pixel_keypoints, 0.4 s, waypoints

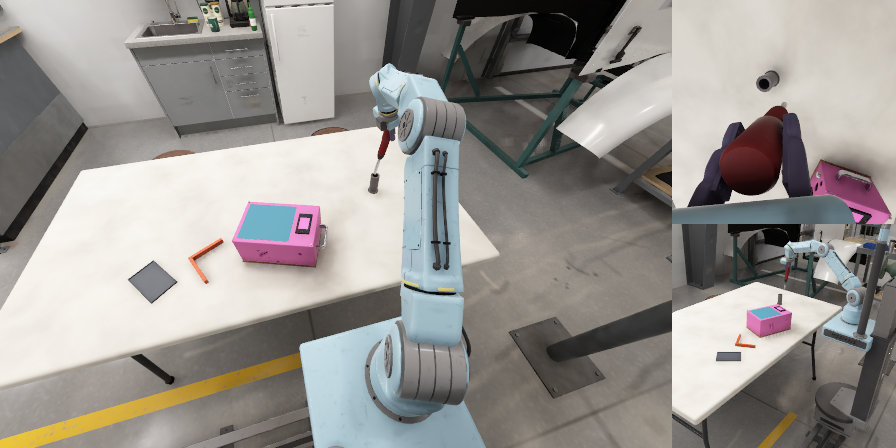R 194 -305 867, 26 46 85, 42 74 -53, 34. Base. Camera 1567, 0 -63 -78

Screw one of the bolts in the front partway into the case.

R556318446559368428561374446
